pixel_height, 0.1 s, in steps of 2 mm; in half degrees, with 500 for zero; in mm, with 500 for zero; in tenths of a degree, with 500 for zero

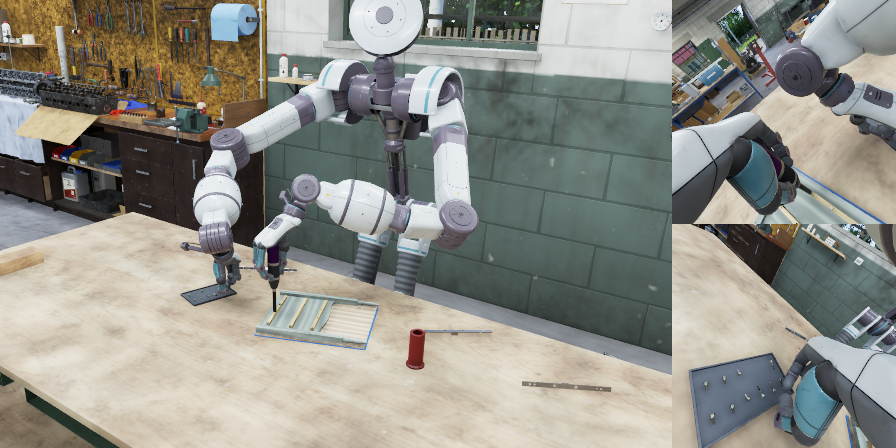R -318 829 1713, 0 100 0, 23 0 97, 0, tips 24 43 133, 27 73 135, 8 55 93. L -162 694 1566, 4 100 1, 72 -4 69, 23, tips 21 -30 152, 34 -73 154, 8 -75 154. Base. Camera 1608, 1 33 94, 100 -3 0

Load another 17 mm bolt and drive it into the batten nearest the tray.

R227290389500500500501t500501500i500500500m500500500 L271272455500500500485t502464488i496516494m499519490 B500500500
